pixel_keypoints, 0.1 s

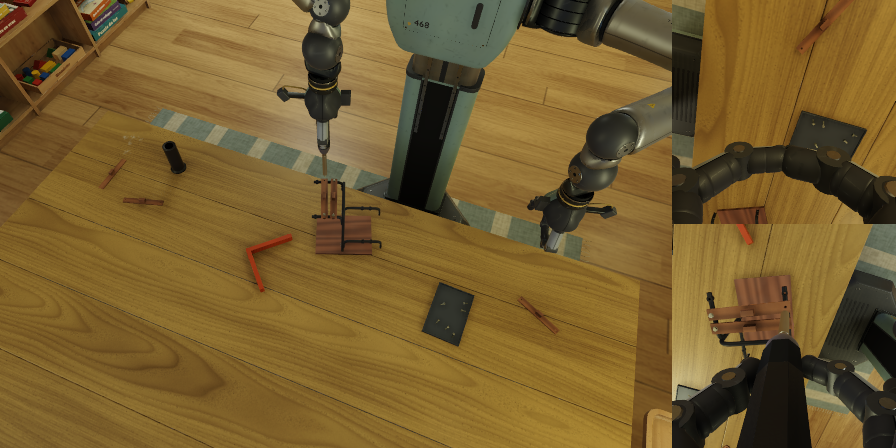R -28 -200 1069, -1 55 83, 2 -83 55, 21, tips 0 -22 144, 23 78 145, 0 17 145, -23 78 145. L 453 29 1022, 0 53 85, -20 83 -52, 0, tips 0 7 128, 23 -81 144, 0 -4 130, -23 -80 144. Base. Camera 1143, 0 -53 -85

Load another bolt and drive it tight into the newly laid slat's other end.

R485312506485378509486366501t500519493i500501499m500470484r500500500 L727472500t500499499i500500500m500504497r500499500 B500500500
